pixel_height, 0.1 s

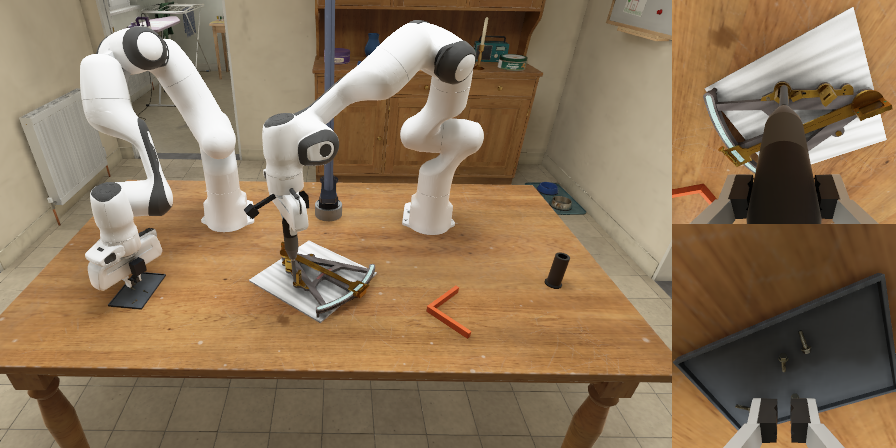R -557 779 946, 0 100 0, 51 0 86, 8. L -114 600 957, 4 100 -1, -42 3 91, 37. Camera 822, 1 53 85, 100 -1 0

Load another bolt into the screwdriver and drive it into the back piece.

R132279043500500500501 L289226218500500500490
